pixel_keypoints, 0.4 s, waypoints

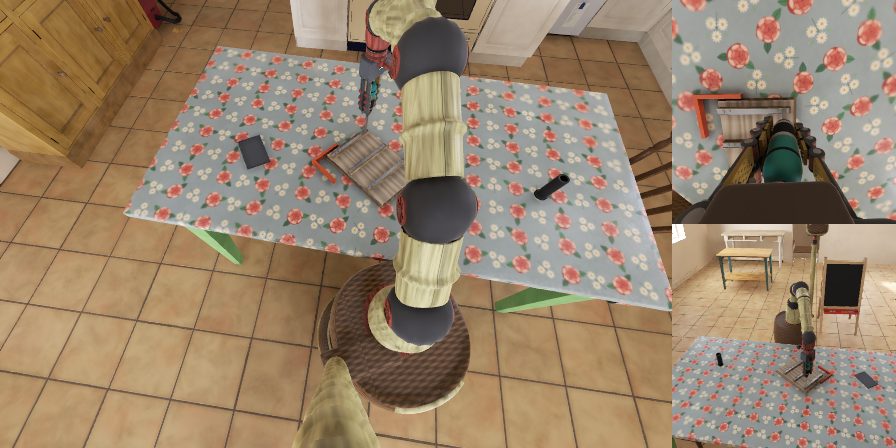R 120 -436 946, 0 41 91, 72 -63 28, 34. Base. Camera 1623, 0 -40 -92

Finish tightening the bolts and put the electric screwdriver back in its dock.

R536274499530321504534317494 B500500500
